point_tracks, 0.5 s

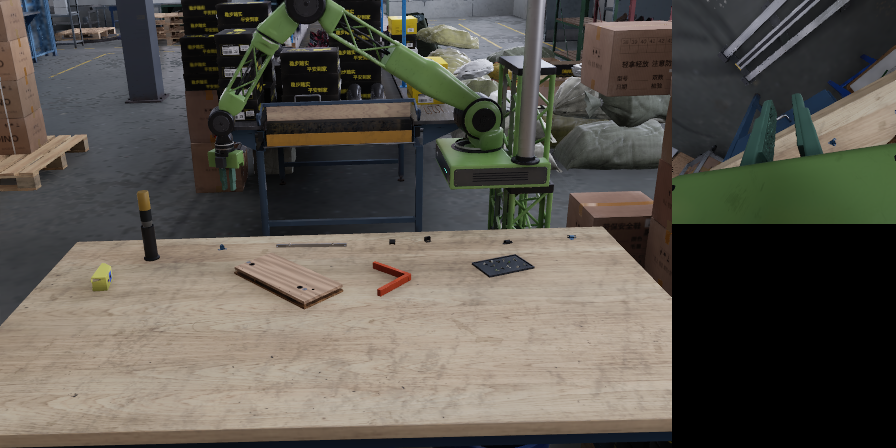R -364 -115 2329, 5 93 37, 93 9 -35, 22. Base. Camera 845, -3 -93 -37
0: (224.7, 155.5, 2.285)
1: (223.1, 188.9, 2.337)
2: (233.8, 189.9, 2.322)
base: (0.000, 0.000, 0.000)

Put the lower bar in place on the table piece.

0: (223.5, 160.7, 2.298)
1: (221.6, 193.7, 2.349)
2: (232.4, 194.7, 2.336)
